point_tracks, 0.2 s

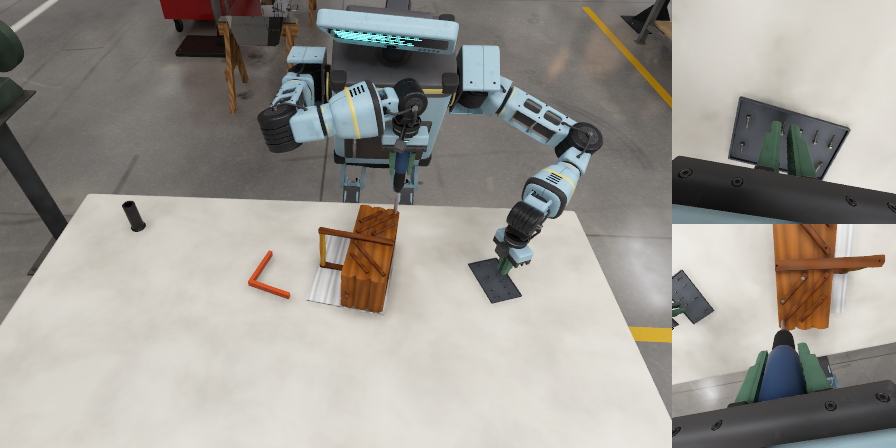R 171 -145 1173, 0 70 72, -100 -3 3, 34. L 495 131 1311, 0 70 71, 32 68 -66, 10. Base. Camera 1823, 0 -70 -71
0: (404.4, 129.7, 1.087)
1: (409.8, 168.5, 1.172)
2: (389.3, 168.0, 1.174)
10: (514.2, 239.9, 1.226)
11: (505.4, 271.0, 1.302)
12: (499.6, 263.5, 1.321)
base: (0.000, 0.000, 0.000)

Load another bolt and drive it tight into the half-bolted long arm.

0: (404.4, 130.6, 1.090)
1: (403.4, 169.1, 1.175)
2: (395.6, 168.8, 1.176)
10: (513.2, 242.3, 1.233)
11: (504.5, 273.1, 1.309)
12: (498.8, 265.6, 1.328)
